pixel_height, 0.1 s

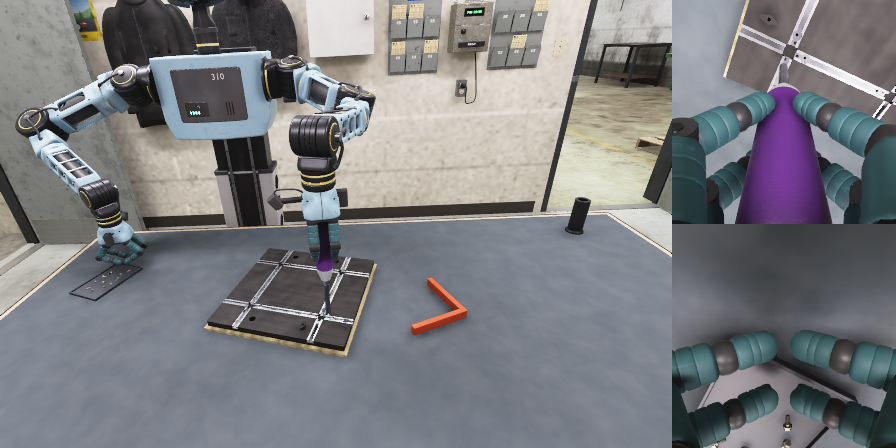R -633 541 859, -1 100 5, 99 0 17, 6, tips 19 -11 109, 19 11 109, -19 11 109, -19 -11 109. L -41 357 579, 0 100 0, -12 0 99, 10, tips 19 13 129, 19 -13 129, -19 -11 129, -19 10 128. Base. Camera 548, -2 46 89, 100 5 0

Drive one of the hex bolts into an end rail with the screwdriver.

R127262006500500500501t500500500i500500500m500500500r500500500 L324251189500500500490t499489495i506519490m507512494r506487494 B500500500
